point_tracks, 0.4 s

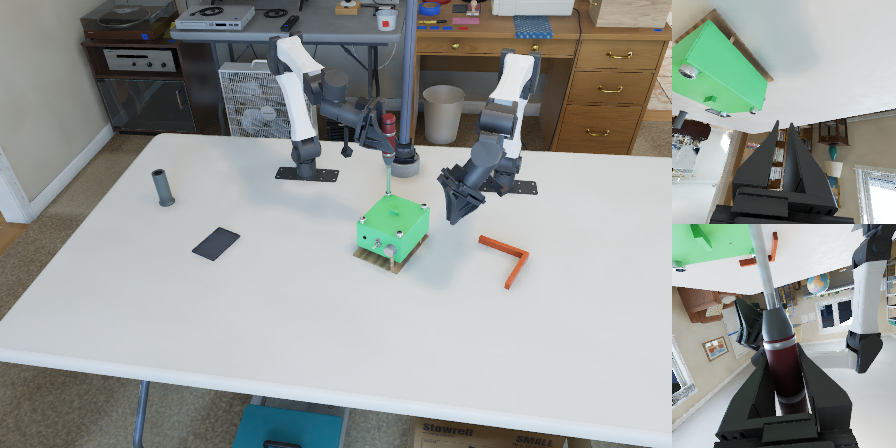R 139 -193 1353, 90 40 -17, 40 -62 68, 33. L 273 -12 1273, -57 75 33, 33 58 -74, 14. Camera 979, -5 -77 -64
0: (347.1, 127.6, 1.373)
1: (387.4, 151.0, 1.335)
2: (394.4, 139.8, 1.371)
10: (485.9, 177.9, 1.233)
11: (455.5, 222.1, 1.260)
12: (448.3, 213.7, 1.285)

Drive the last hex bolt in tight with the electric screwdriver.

0: (347.4, 128.8, 1.374)
1: (388.2, 151.6, 1.340)
2: (394.0, 142.4, 1.369)
